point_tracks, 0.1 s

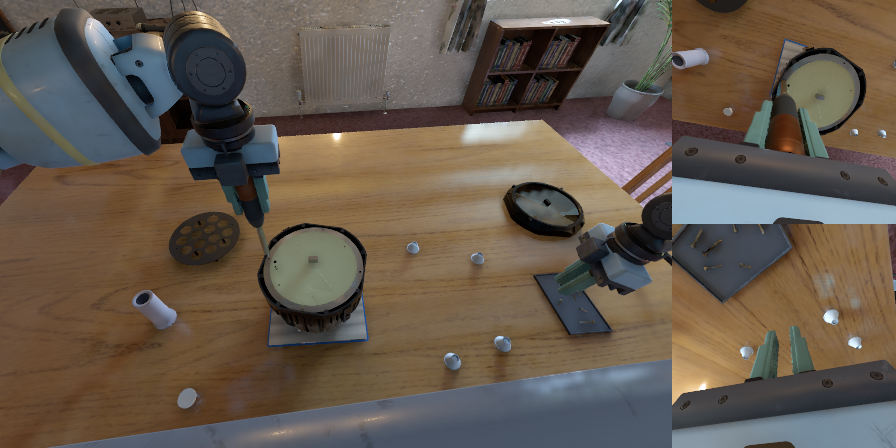R 450 118 562, -23 63 74, -28 69 -67, 16. L -132 -30 446, 0 65 76, 99 -9 7, 30. Base. Camera 622, 0 -66 -75
0: (624.0, 248.7, 0.473)
1: (561.8, 275.6, 0.574)
2: (566.5, 290.8, 0.550)
10: (228.6, 135.6, 0.355)
11: (266.8, 202.2, 0.448)
12: (234.2, 205.0, 0.444)
base: (0.000, 0.000, 0.000)

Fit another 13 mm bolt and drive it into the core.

0: (636.5, 256.6, 0.487)
1: (579.1, 281.9, 0.589)
2: (583.0, 296.8, 0.566)
10: (228.5, 135.0, 0.355)
11: (257.0, 202.7, 0.446)
12: (244.0, 203.8, 0.445)
